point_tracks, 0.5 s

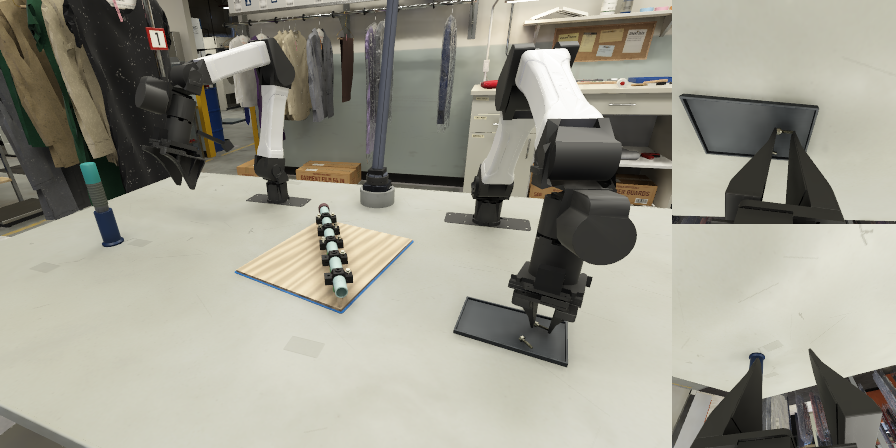R -372 -102 895, -22 97 8, 77 22 -59, 61. L 304 145 532, -6 96 28, 80 21 -56, 19. Camera 381, -4 -91 -41
0: (194.1, 133.7, 0.885)
1: (176.5, 179.2, 0.919)
2: (193.8, 184.4, 0.870)
10: (560.3, 244.9, 0.498)
11: (556.7, 326.5, 0.521)
12: (526.8, 316.8, 0.543)

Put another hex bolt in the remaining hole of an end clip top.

0: (194.1, 133.7, 0.885)
1: (176.4, 179.3, 0.919)
2: (193.8, 184.5, 0.870)
10: (560.0, 246.9, 0.499)
11: (562.4, 330.3, 0.518)
12: (521.1, 316.8, 0.548)
